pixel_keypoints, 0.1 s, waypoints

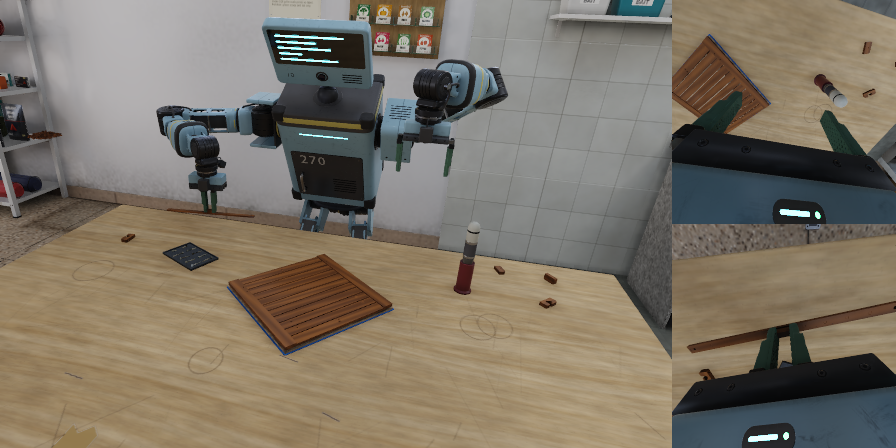R -423 -53 1450, -4 91 41, 99 8 -7, 17. L 222 -142 1114, -4 91 41, 97 13 -20, 110. Base. Camera 646, 4 -91 -41

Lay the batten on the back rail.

R371424500370475500378476501 L590347500 B497563500
